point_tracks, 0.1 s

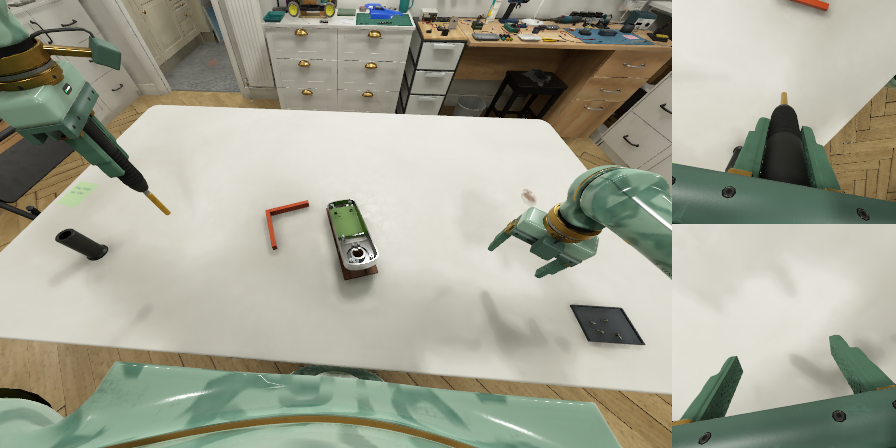R 401 76 496, 0 57 82, 77 53 -36, 90. L -358 -102 362, -1 56 83, 33 78 -53, 30. Base. Camera 1311, 0 -57 -82
0: (561.0, 227.4, 0.398)
1: (490.7, 243.4, 0.516)
2: (543.1, 272.4, 0.477)
10: (31.0, 78.9, 0.263)
11: (110.4, 170.4, 0.349)
12: (116.5, 150.6, 0.376)
base: (0.000, 0.000, 0.000)

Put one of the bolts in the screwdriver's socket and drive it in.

0: (599.6, 237.7, 0.381)
1: (518.9, 249.9, 0.502)
2: (573.8, 285.2, 0.457)
10: (75.2, 77.0, 0.262)
11: (144.7, 166.0, 0.352)
12: (147.9, 152.4, 0.371)
